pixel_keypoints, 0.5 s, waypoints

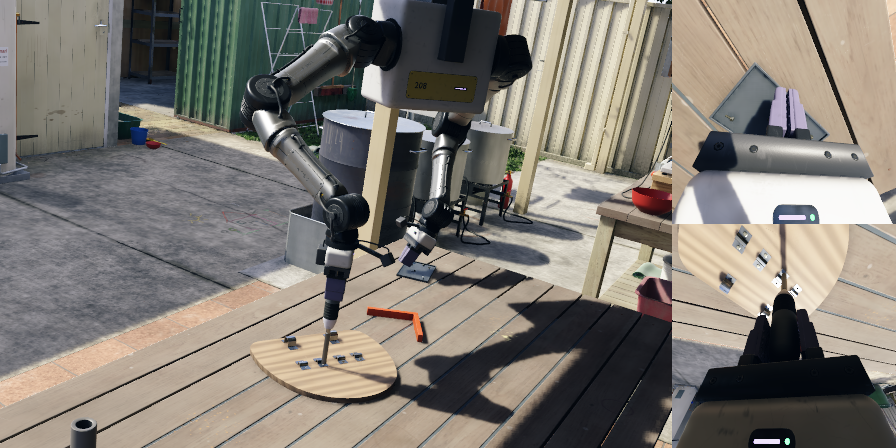R -2 140 1583, -13 94 31, -10 30 -95, 31. L 212 111 2285, -55 83 12, -30 -33 90, 2. Base. Camera 801, 13 -94 -30

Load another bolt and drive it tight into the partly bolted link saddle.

R506521502498598492498604511 L591496498567542500571548496 B500500500
